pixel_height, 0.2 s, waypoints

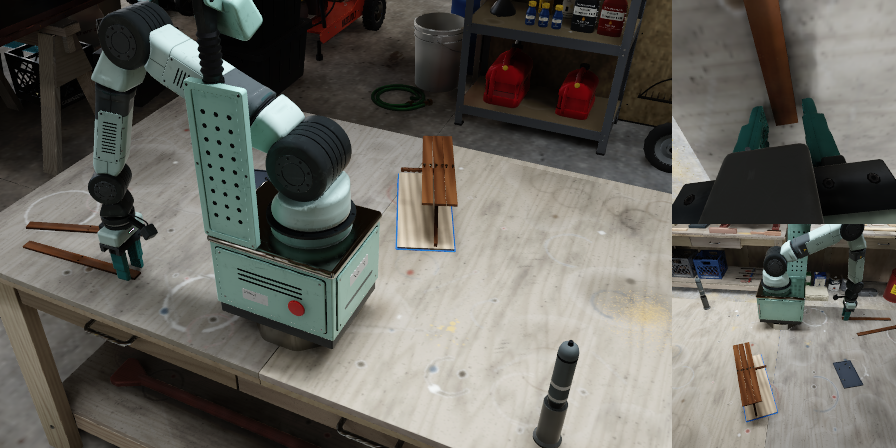R -459 982 1214, 0 100 0, 38 0 93, 37. Camera 1003, -1 58 81, 100 1 0

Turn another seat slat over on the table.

R132270015500500500500
